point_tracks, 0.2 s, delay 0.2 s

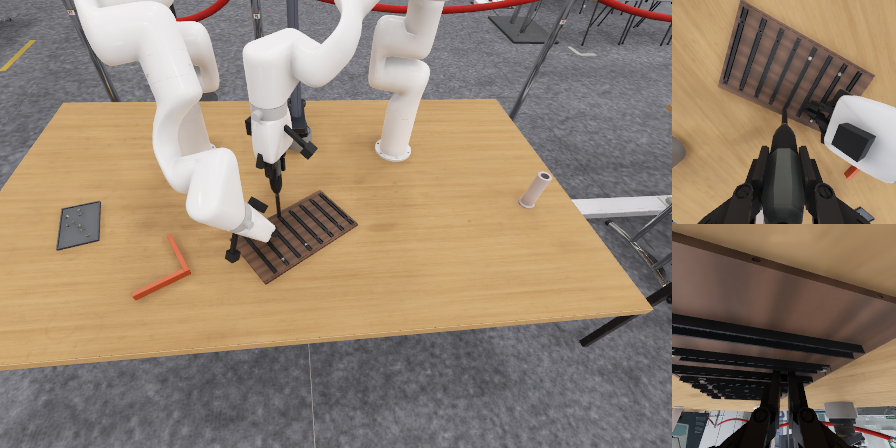R -181 12 914, 27 19 94, -82 -46 33, 8. L -147 -140 833, -6 64 77, -41 69 -60, 30. Camera 1514, 6 -64 -77
0: (242.9, 218.2, 0.800)
1: (270.6, 230.1, 0.909)
2: (262.7, 225.2, 0.918)
10: (269.6, 122.3, 0.740)
11: (268.5, 171.2, 0.818)
12: (279.2, 159.1, 0.848)

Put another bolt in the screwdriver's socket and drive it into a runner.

0: (243.3, 219.1, 0.807)
1: (270.9, 230.7, 0.915)
2: (262.7, 225.6, 0.925)
10: (270.9, 124.9, 0.747)
11: (273.1, 169.4, 0.834)
12: (277.3, 164.5, 0.846)
